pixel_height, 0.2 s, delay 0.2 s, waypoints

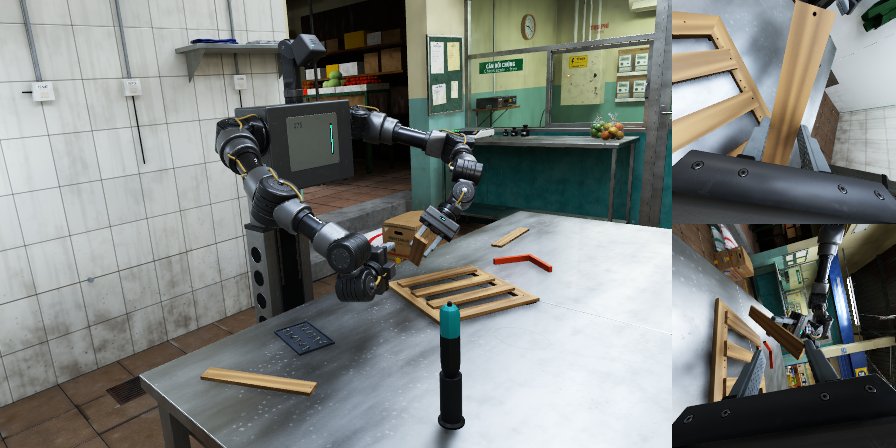R 111 420 1234, 46 0 89, 0 -100 0, 54. L 213 455 1401, -68 62 -38, -73 -56 39, 38. Base. Camera 588, -2 25 97, 100 7 0

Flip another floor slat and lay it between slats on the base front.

R379263158500512500500 L426251119502533465494 B500500500
